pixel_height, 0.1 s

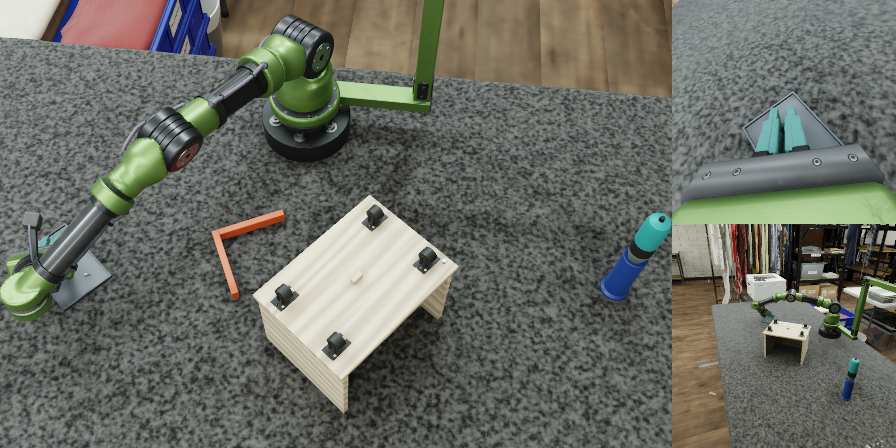R -508 1084 636, -19 62 76, 97 0 24, 10. Camera 1108, -1 85 53, 100 1 0

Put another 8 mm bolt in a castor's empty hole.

R053244021
